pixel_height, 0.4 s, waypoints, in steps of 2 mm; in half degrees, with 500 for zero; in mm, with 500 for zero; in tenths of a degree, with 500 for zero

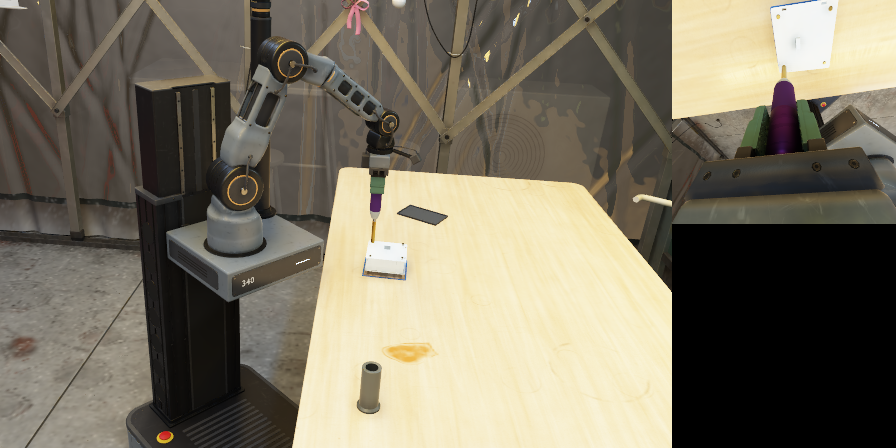R 147 624 1643, 1 100 0, -6 0 -100, 32. Base. Camera 1613, 2 41 91, 100 -5 0

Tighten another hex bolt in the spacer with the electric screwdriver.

R376187492500501500469 B500500500
